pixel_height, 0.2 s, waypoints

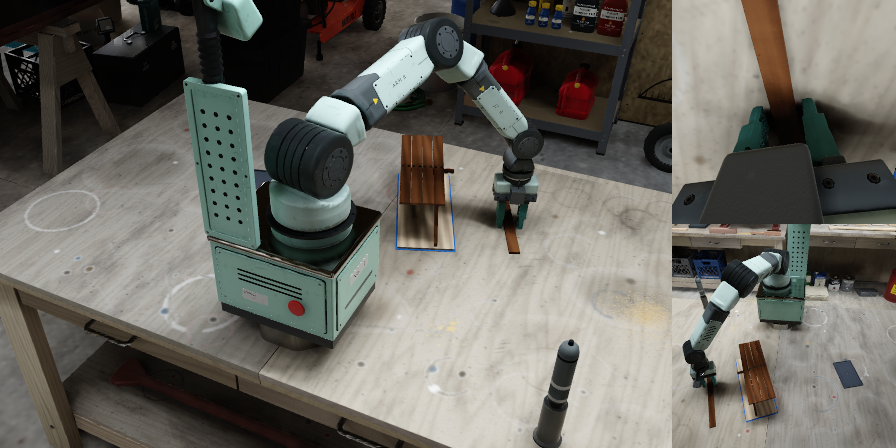R 403 988 1385, 0 100 -1, -100 0 7, 37. Camera 1003, -1 58 81, 100 1 0

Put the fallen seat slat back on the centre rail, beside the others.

R509221013
